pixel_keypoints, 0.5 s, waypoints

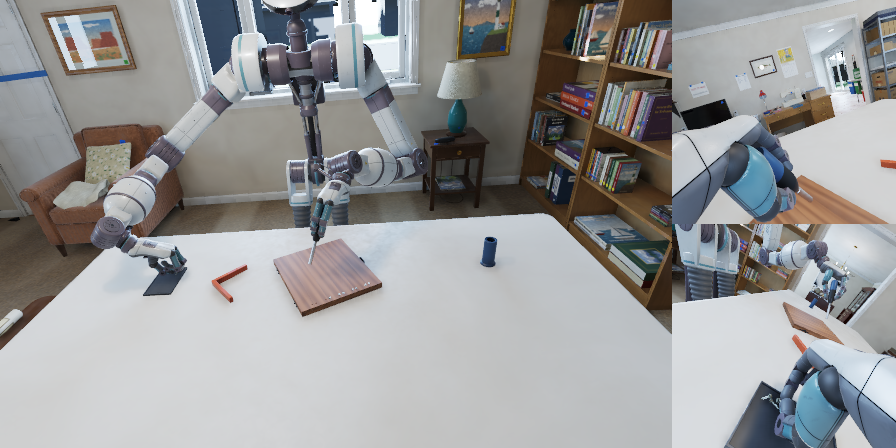R -571 176 1313, 22 82 52, 97 -20 -10, 0, tips 24 49 132, 28 65 135, 9 54 85. L -53 19 1165, -26 96 14, 10 -12 99, 21, tips 20 -37 153, 33 -80 155, 8 -76 154. Base. Camera 760, -9 -87 -49

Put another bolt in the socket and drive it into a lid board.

R323532499337572499342571499t500502499i501498499m500501500 L492453500483506494481508507t506468488i497523492m500511496 B500500500
